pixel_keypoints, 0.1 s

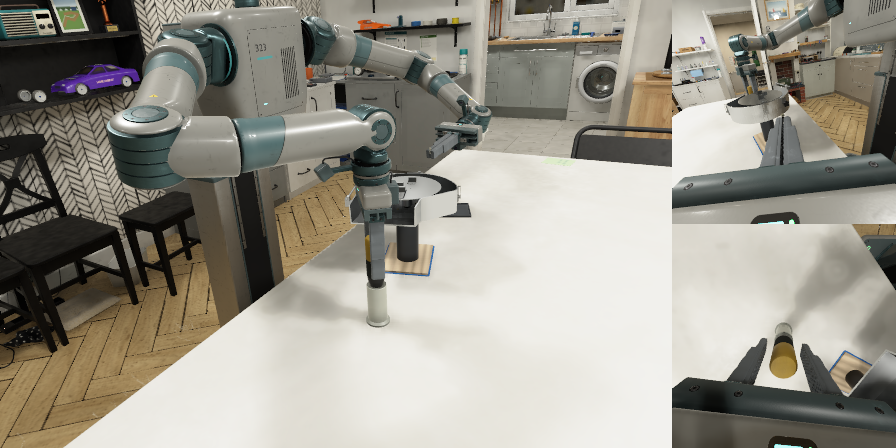R 75 74 859, 8 90 42, -7 -42 91, 60. L 265 -196 1246, -66 49 -57, -73 -23 65, 2. Base. Camera 563, -8 -91 -42

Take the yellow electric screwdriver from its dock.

R535480507541582507535550506 L617368500592392498597394502 B500500500
